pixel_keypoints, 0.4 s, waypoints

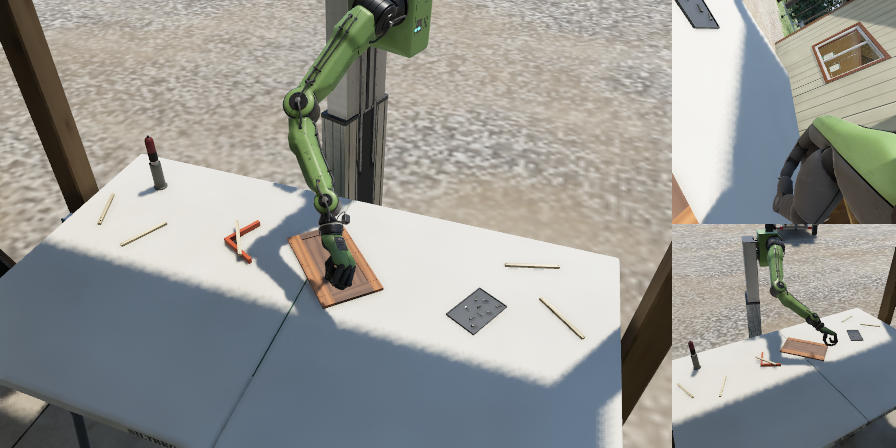R -6 168 1474, -31 92 24, 62 38 -69, 0, tips 17 40 106, 19 52 108, 7 44 69, -10 42 61. Base. Camera 1197, -1 -76 -65

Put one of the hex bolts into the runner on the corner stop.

R510532500t500501499i500499499m500500500r500500500 B470501460
